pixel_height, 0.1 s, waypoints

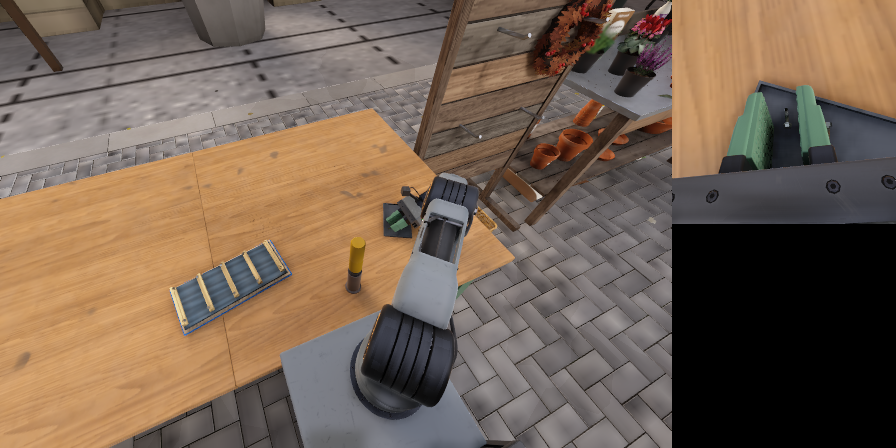R 196 748 572, -80 53 -29, -35 0 94, 22. Base. Camera 774, 0 79 61, 100 0 0

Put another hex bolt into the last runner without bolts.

R392223025499500500478
